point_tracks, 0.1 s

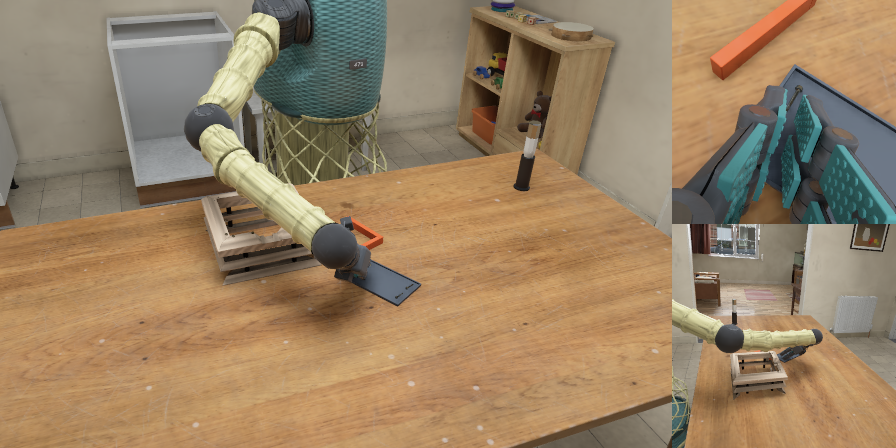R 55 98 1296, 25 24 94, 93 21 -30, 10. Base. Camera 816, 1 -84 -54
0: (346.9, 256.1, 1.183)
1: (352.8, 264.3, 1.300)
2: (365.1, 267.4, 1.291)
base: (0.000, 0.000, 0.000)

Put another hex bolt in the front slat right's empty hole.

0: (346.1, 256.2, 1.184)
1: (352.6, 264.4, 1.301)
2: (364.9, 267.5, 1.292)
